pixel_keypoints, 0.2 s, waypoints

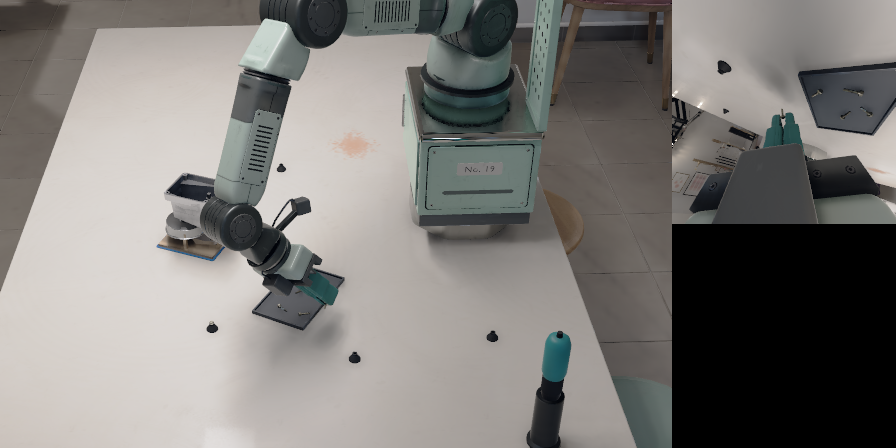R -16 112 1651, 62 51 59, -68 -2 73, 6. Camera 1091, -1 -82 -57

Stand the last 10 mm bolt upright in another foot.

R439557502500609495494606494
